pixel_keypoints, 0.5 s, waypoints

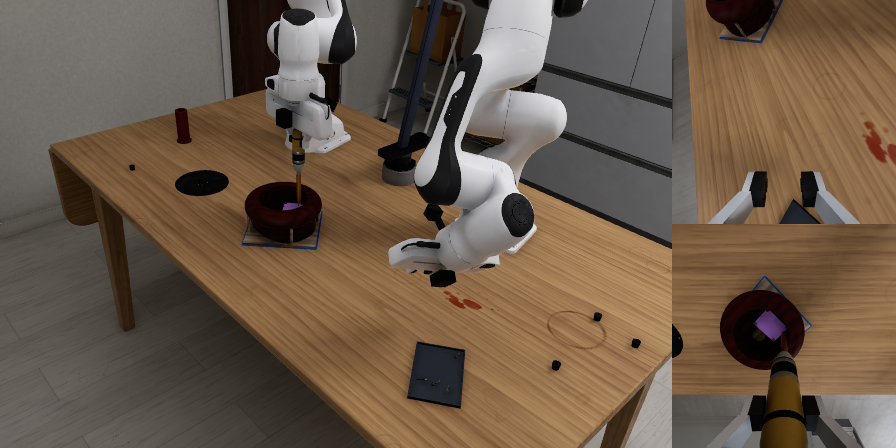R -87 -195 1435, -3 85 52, 66 41 -63, 30. L 168 88 1225, -45 37 81, 89 10 45, 28. Camera 859, 3 -85 -53

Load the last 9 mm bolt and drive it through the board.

R463312507460383500465388513 L668552464651613452628605463
